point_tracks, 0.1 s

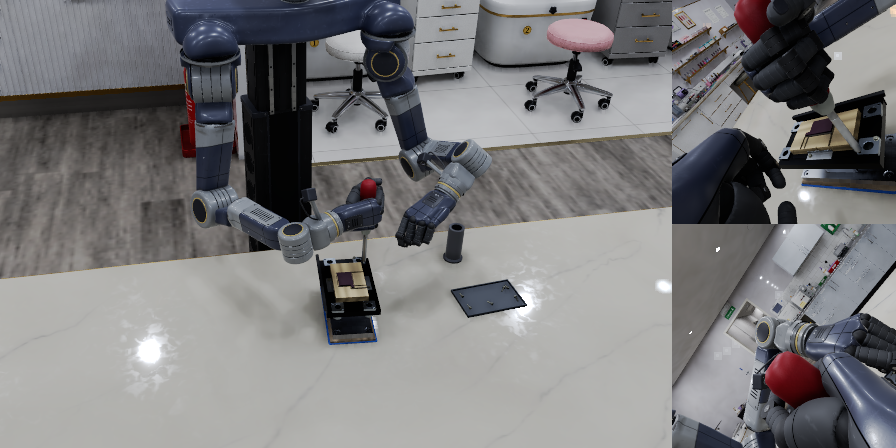R 84 -87 1693, 29 -62 73, 95 12 -28, 0, tips 35 63 103, 20 35 71, 6 36 68, -9 32 63, -22 31 60. L 162 52 1687, -23 90 38, 68 -13 72, 5, tips 18 -32 106, 18 -62 108, 7 -44 74, -10 -41 66, -21 -39 60. Base. Camera 1149, 2 -82 -57
0: (358.4, 217.2, 1.606)
1: (368.8, 183.1, 1.696)
2: (377.6, 184.1, 1.690)
3: (0.035, 0.063, 0.103)
4: (0.020, 0.035, 0.071)
5: (0.006, 0.036, 0.068)
6: (-0.009, 0.032, 0.063)
7: (-0.022, 0.031, 0.060)
10: (423.6, 197.0, 1.641)
11: (412.4, 245.8, 1.696)
12: (405.3, 247.6, 1.678)
13: (0.018, -0.032, 0.106)
14: (0.018, -0.062, 0.108)
15: (0.007, -0.044, 0.074)
16: (-0.010, -0.041, 0.066)
17: (-0.021, -0.039, 0.060)
base: (0.000, 0.000, 0.000)

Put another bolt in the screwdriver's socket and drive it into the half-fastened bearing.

0: (357.9, 216.9, 1.608)
1: (368.4, 182.8, 1.698)
2: (377.1, 183.8, 1.692)
3: (0.034, 0.065, 0.102)
4: (0.022, 0.046, 0.055)
5: (0.006, 0.045, 0.056)
6: (-0.011, 0.044, 0.055)
7: (-0.022, 0.041, 0.048)
10: (423.6, 196.8, 1.642)
11: (412.3, 245.6, 1.696)
12: (405.3, 247.4, 1.678)
17: (-0.022, -0.039, 0.060)
